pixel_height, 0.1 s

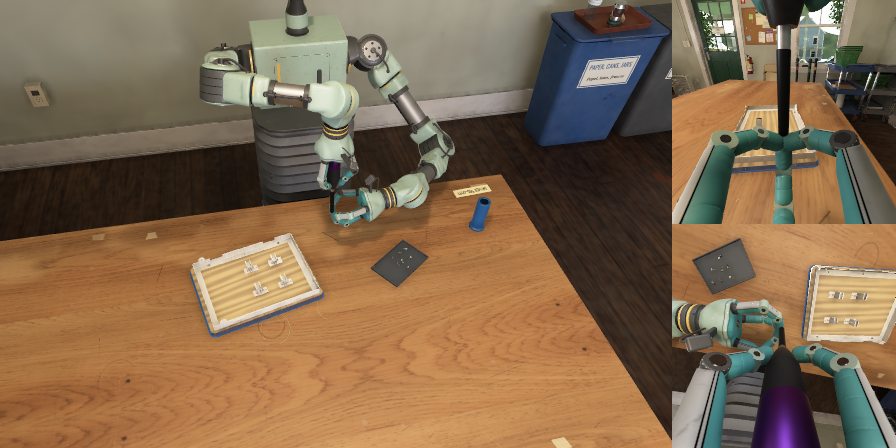R 5 884 979, -4 100 -1, -100 -4 5, 24, tips 0 -22 144, 17 9 144, -17 9 144. L 3 1008 978, -94 7 -33, -32 -50 80, 0, tips 0 7 133, 6 -4 133, -6 -4 132. Base. Camera 1165, 1 73 68, 100 -2 0

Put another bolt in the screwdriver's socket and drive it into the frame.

R331177290500500500485t502525485i468480473m523486484 L330214156t500496498i495504496m504502498 B500500500
